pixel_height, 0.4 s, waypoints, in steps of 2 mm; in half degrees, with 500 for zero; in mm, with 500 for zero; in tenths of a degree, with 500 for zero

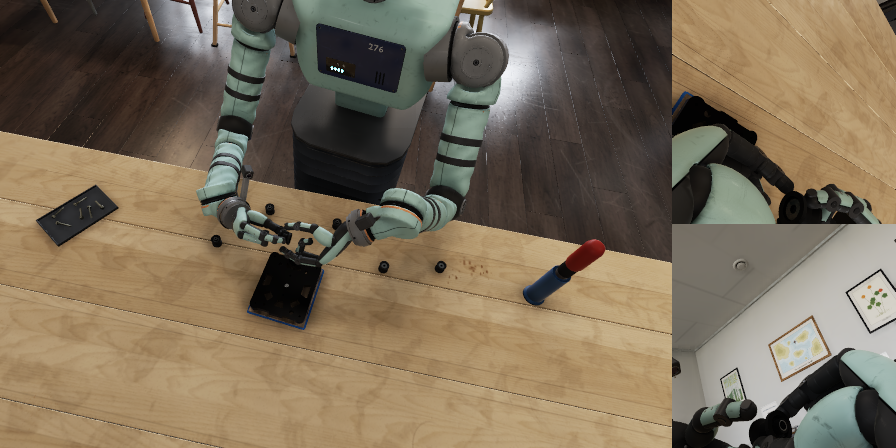R -52 594 354, 95 1 -32, -26 -57 -78, 4, tips 13 28 104, 13 53 105, 5 38 53. L -41 594 349, -96 -1 28, 16 -82 55, 20, tips 13 -17 105, 13 -62 106, 5 -36 62. Base. Camera 1554, 6 84 54, 100 -7 0

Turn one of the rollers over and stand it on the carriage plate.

R281236480500500500496t500507498i501493498m500500500 L287238480500500500485t500490500i501511500m500500500 B500500500
